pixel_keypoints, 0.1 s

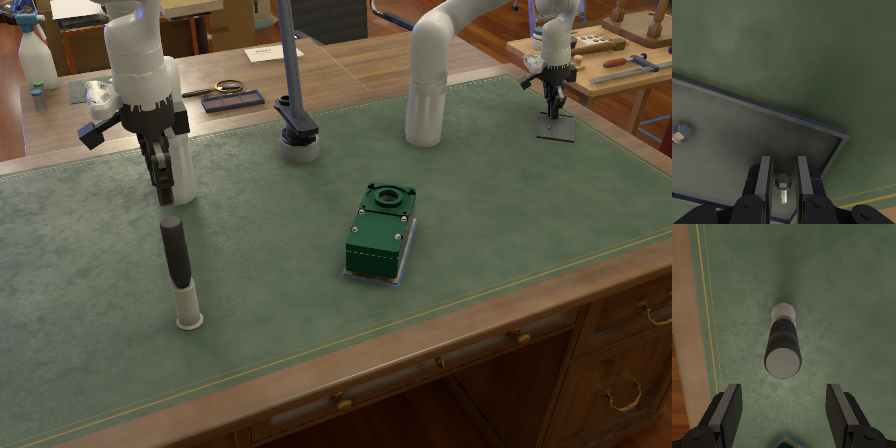R -267 -63 960, 0 80 60, -40 -55 73, 54. L 604 -318 1748, 17 78 60, -6 -60 80, 14. Camera 829, 0 -80 -60

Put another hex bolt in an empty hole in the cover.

R311331500 L716271501
